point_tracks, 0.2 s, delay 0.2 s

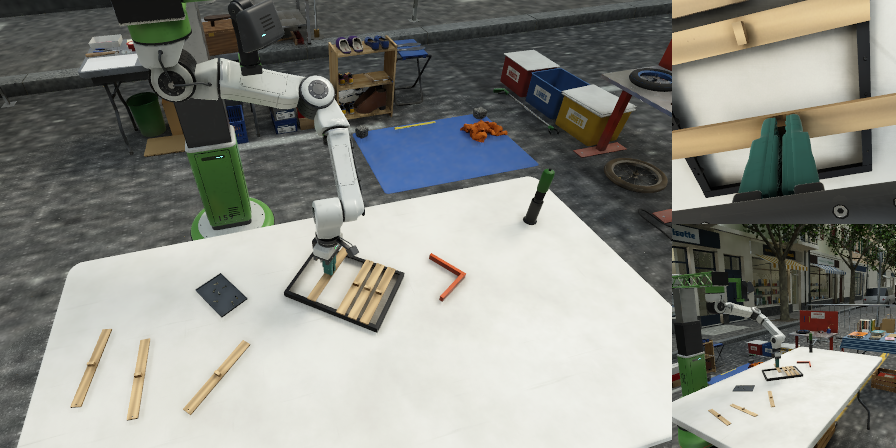R -19 135 1243, 2 73 68, -46 61 -64, 7. Base. Camera 1032, -3 -73 -68
0: (327.2, 239.7, 1.161)
1: (330.7, 264.6, 1.251)
2: (326.5, 270.6, 1.234)
base: (0.000, 0.000, 0.000)

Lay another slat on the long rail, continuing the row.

0: (342.9, 245.7, 1.181)
1: (345.0, 270.6, 1.269)
2: (342.3, 275.1, 1.256)
